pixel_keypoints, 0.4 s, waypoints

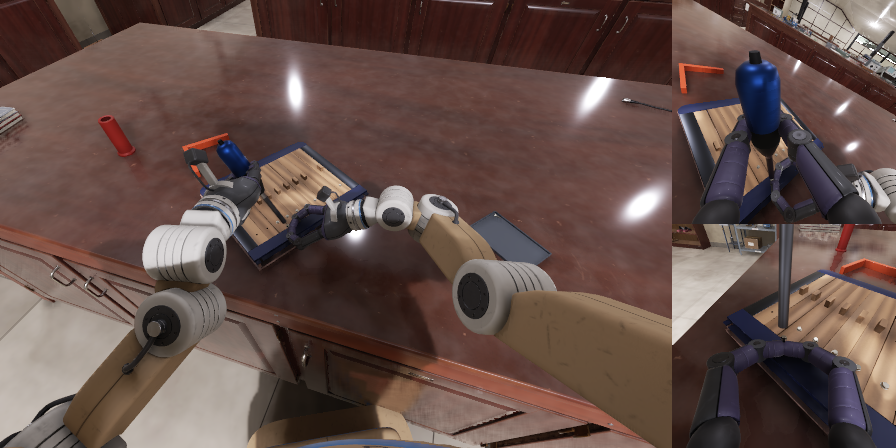R -103 10 646, -91 17 39, 13 -76 64, 0, tips 0 -6 129, 0 5 130. L -142 -103 533, 12 -58 80, 90 -28 -34, 12, tips 0 -9 150, 0 -38 157. Base. Head -8 50. Camera 538, 0 -64 -77

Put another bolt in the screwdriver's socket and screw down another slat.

R502493505450513505453502505t500502500i500495496 L392467505424412508416417500t506451458i494563482 B500500500 E500500
